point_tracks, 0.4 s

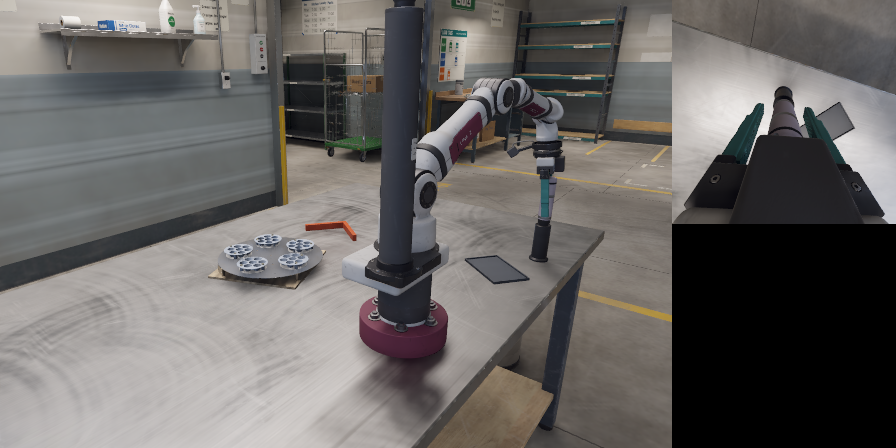R 544 -40 1227, 11 96 27, -48 29 -83, 58. Camera 510, -1 -94 -33
0: (545.8, 161.6, 1.194)
1: (547.1, 203.7, 1.259)
2: (543.8, 211.7, 1.194)

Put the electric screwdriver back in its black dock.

0: (547.0, 152.3, 1.187)
1: (548.3, 195.1, 1.252)
2: (545.0, 202.8, 1.187)
